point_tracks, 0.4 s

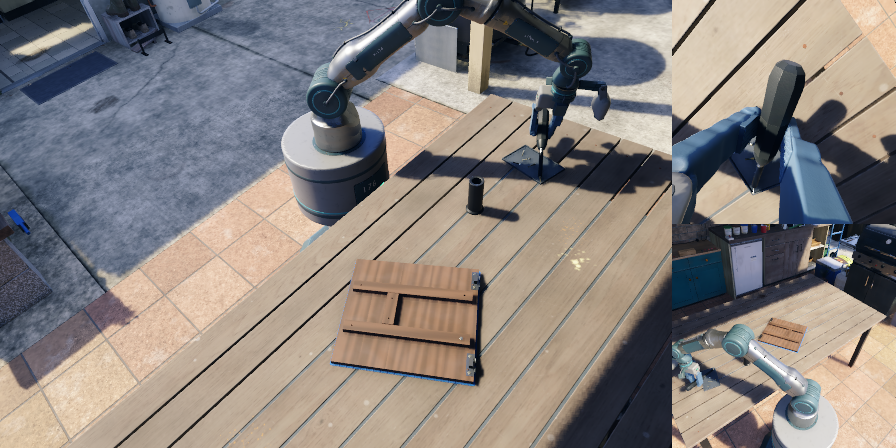R 618 -267 1447, 6 60 80, 98 14 -17, 29. Base. Camera 1770, -15 -68 -72
0: (558.9, 98.6, 1.351)
1: (537.6, 130.7, 1.451)
2: (555.1, 132.4, 1.442)
base: (0.000, 0.000, 0.000)

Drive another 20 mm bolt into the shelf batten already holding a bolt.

0: (569.0, 101.8, 1.354)
1: (541.9, 131.9, 1.449)
2: (548.3, 133.5, 1.451)
